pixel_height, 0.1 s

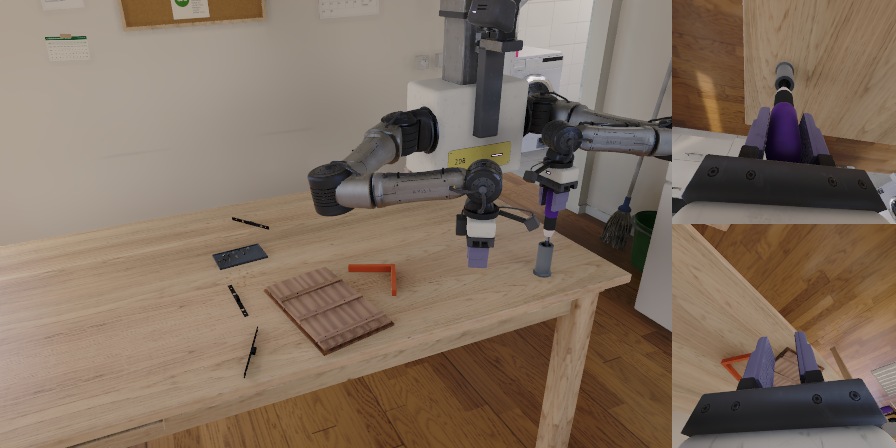R 275 555 968, 0 100 0, -18 0 -98, 28. L 531 553 1232, 0 100 -1, -36 1 93, 35. Base. Camera 763, -2 43 90, 100 4 0

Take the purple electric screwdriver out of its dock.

R476256209 L553189244500500500467 B500500500
